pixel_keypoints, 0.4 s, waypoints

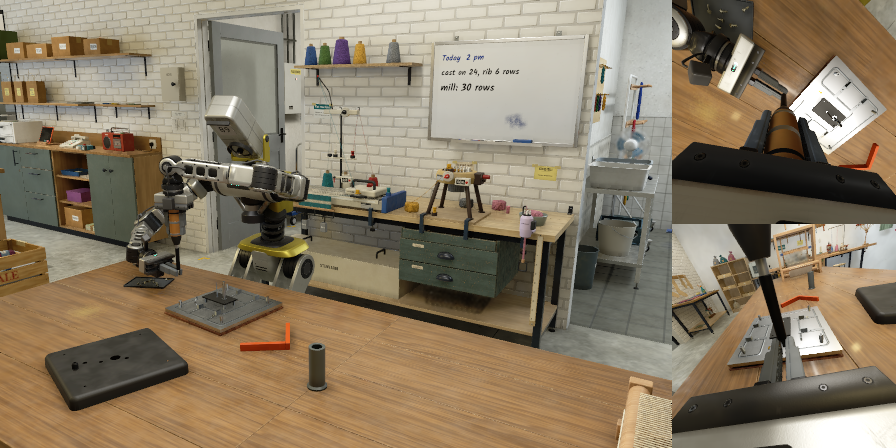R -521 157 1760, 83 27 -49, -54 19 -82, 7. L -513 21 1724, 0 97 24, 98 5 -19, 36. Base. Camera 666, 0 -97 -24

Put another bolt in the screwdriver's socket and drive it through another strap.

R317552500345567503337571498 L338451500343507502337507498 B500500500
